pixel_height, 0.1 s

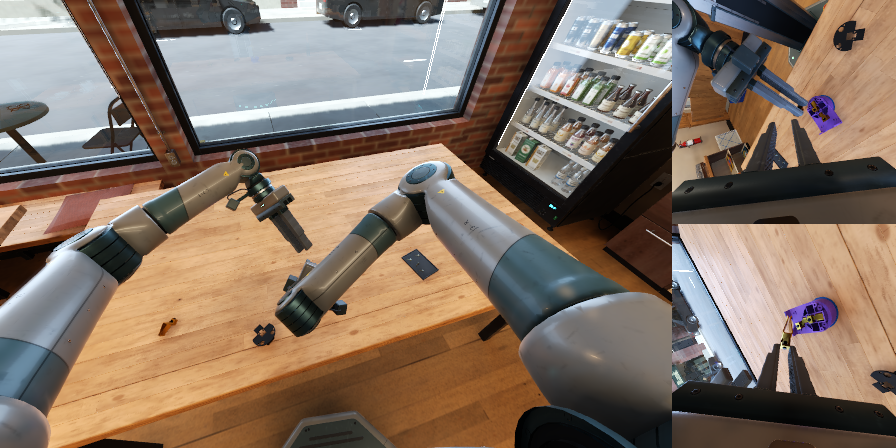R -81 622 391, -5 68 73, -41 66 -63, 16. L -90 542 429, 56 71 -43, -66 70 29, 28. Base. Camera 778, 0 73 69, 100 0 0

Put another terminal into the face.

R308271149495535539484 L302245236 B500500500
